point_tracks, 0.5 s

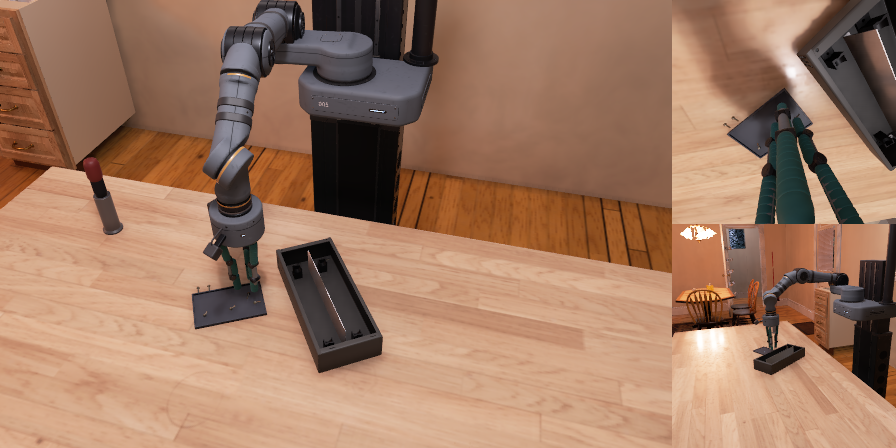R -187 120 1168, 1 77 64, 95 -22 25, 27. Base. Camera 886, -1 -77 -64
0: (239.4, 237.1, 1.091)
1: (235.2, 282.6, 1.162)
2: (257.1, 277.2, 1.174)
base: (0.000, 0.000, 0.000)

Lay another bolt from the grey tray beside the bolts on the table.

0: (240.2, 247.4, 1.108)
1: (239.5, 290.8, 1.181)
2: (254.2, 287.1, 1.189)
